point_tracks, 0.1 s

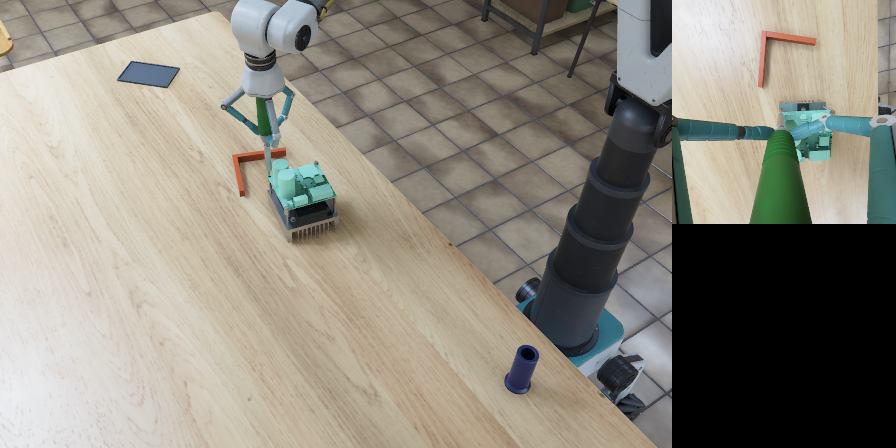R -143 -171 1494, 0 67 74, 99 12 -11, 21, tips 0 -18 165, 13 6 164, -16 7 166. Base. Camera 1141, 1 -69 -72
0: (263.3, 96.7, 1.405)
1: (258.3, 141.2, 1.497)
2: (277.2, 143.3, 1.492)
3: (0.000, -0.018, 0.165)
4: (0.013, 0.006, 0.164)
5: (-0.016, 0.007, 0.166)
base: (0.000, 0.000, 0.000)

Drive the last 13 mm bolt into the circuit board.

0: (263.6, 97.3, 1.406)
1: (261.8, 142.2, 1.496)
2: (273.9, 143.5, 1.493)
3: (0.000, -0.001, 0.154)
4: (-0.005, -0.005, 0.152)
5: (0.005, -0.006, 0.150)
